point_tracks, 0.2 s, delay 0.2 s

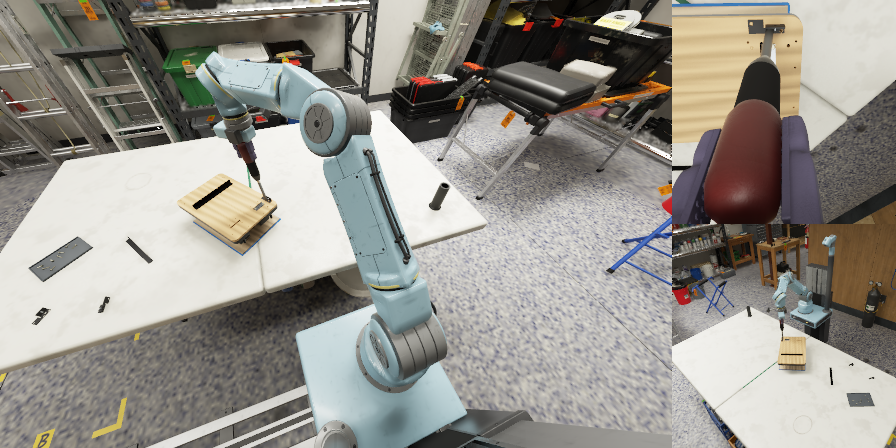R -246 -200 651, 6 65 76, 94 23 -27, 34. Base. Camera 673, 0 -62 -78
0: (233.9, 112.1, 0.560)
1: (242.9, 153.0, 0.659)
2: (258.3, 155.7, 0.644)
base: (0.000, 0.000, 0.000)

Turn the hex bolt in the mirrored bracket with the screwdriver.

0: (235.9, 113.1, 0.560)
1: (245.1, 153.7, 0.658)
2: (258.2, 156.2, 0.646)
